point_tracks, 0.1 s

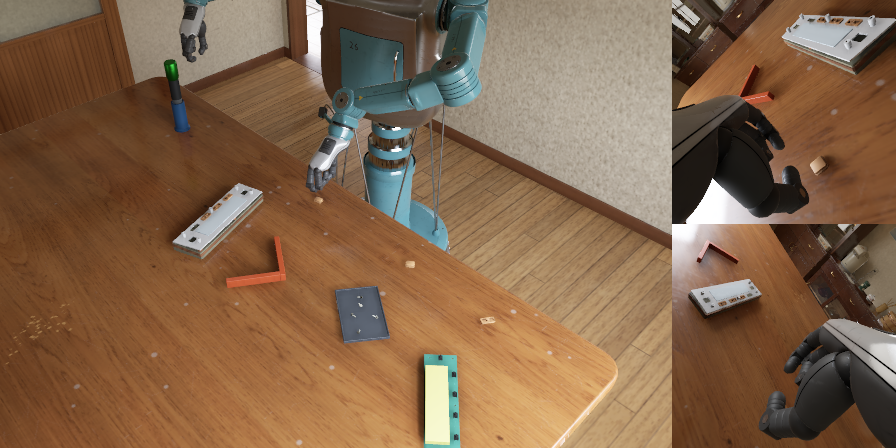R -372 -443 1749, 1 76 64, -30 62 -73, 15, tips 17 26 107, 17 68 108, 6 43 74. L -34 -93 1656, 1 77 64, 56 -54 63, 14, tips 18 -27 106, 18 -67 108, 7 -44 75. Base. Camera 1044, -1 -77 -64
0: (189.7, 14.5, 1.672)
1: (199.6, 55.1, 1.762)
2: (193.6, 60.7, 1.736)
3: (0.017, 0.026, 0.107)
4: (0.017, 0.068, 0.108)
5: (0.006, 0.043, 0.074)
10: (320.5, 146.6, 1.578)
11: (325.4, 183.0, 1.666)
12: (317.8, 189.7, 1.645)
13: (0.018, -0.027, 0.106)
14: (0.018, -0.067, 0.108)
15: (0.007, -0.044, 0.075)
base: (0.000, 0.000, 0.000)

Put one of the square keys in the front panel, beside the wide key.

0: (189.7, 14.5, 1.672)
1: (199.6, 55.1, 1.762)
2: (193.6, 60.8, 1.736)
3: (0.017, 0.025, 0.106)
4: (0.017, 0.069, 0.108)
5: (0.006, 0.043, 0.073)
10: (319.3, 149.9, 1.586)
11: (324.3, 186.0, 1.673)
12: (316.8, 192.6, 1.652)
14: (0.017, -0.067, 0.107)
